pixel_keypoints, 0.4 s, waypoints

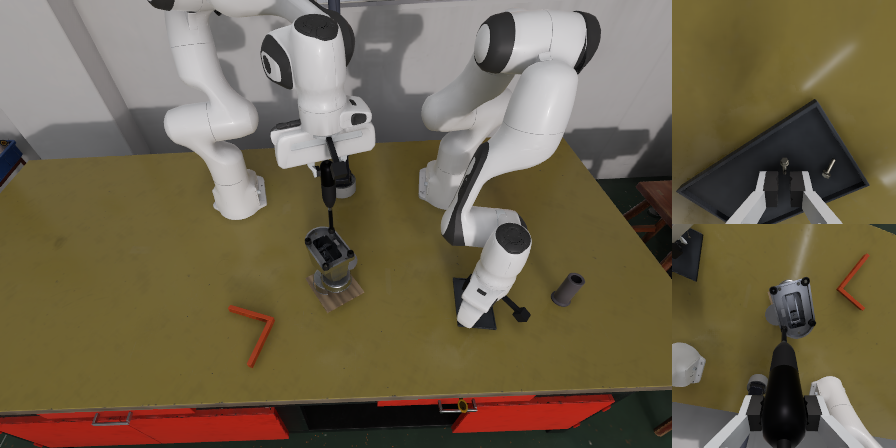R -19 -118 764, 4 67 74, -96 24 -16, 32. L 375 215 950, 4 67 74, -68 56 -47, 10. Camera 884, -4 -67 -74

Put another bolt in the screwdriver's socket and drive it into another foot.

R486321467494399468484402474 L653583503637629501643615505
